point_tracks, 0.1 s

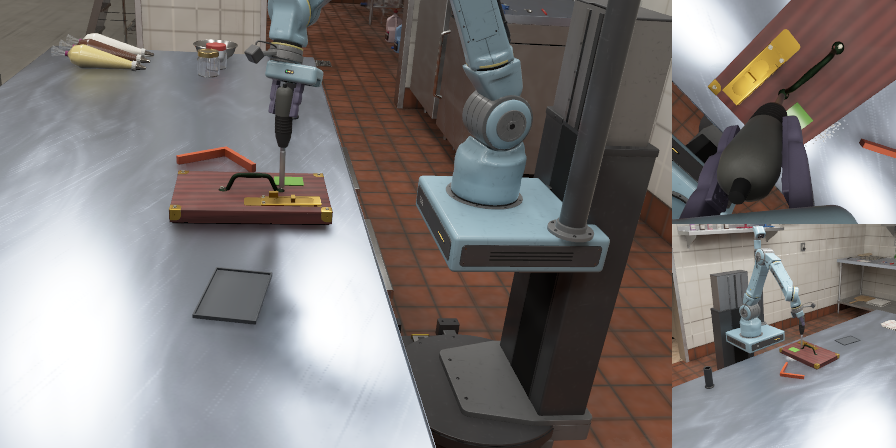R -117 -226 1354, -19 98 10, -92 -21 33, 33. Base. Camera 586, 7 -90 -43
0: (286.3, 44.9, 1.342)
1: (287.3, 109.0, 1.345)
2: (262.8, 104.6, 1.363)
base: (0.000, 0.000, 0.000)

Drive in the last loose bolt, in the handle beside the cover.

0: (285.9, 46.8, 1.342)
1: (279.4, 109.6, 1.352)
2: (270.3, 107.9, 1.359)
